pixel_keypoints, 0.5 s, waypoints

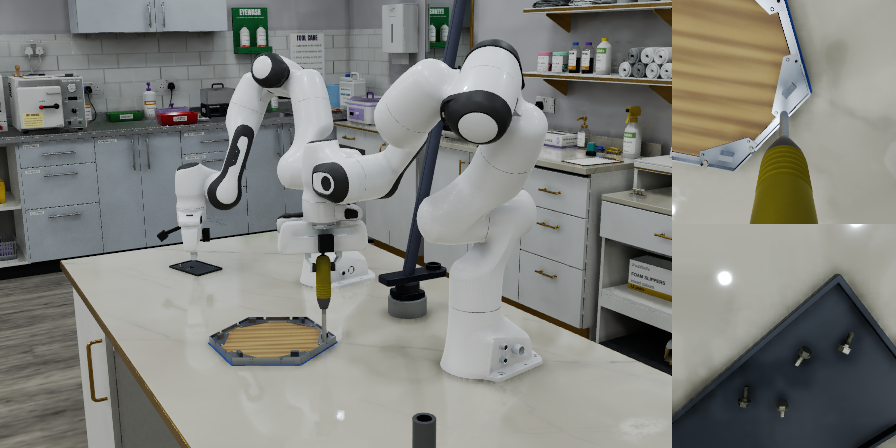R -442 97 2485, 2 97 24, -9 -23 97, 8. L -29 95 1802, 1 97 23, 98 -5 18, 34. Camera 707, -2 -97 -23

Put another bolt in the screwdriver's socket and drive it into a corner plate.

R356489500358547498359543502 L486484500496560500476562500
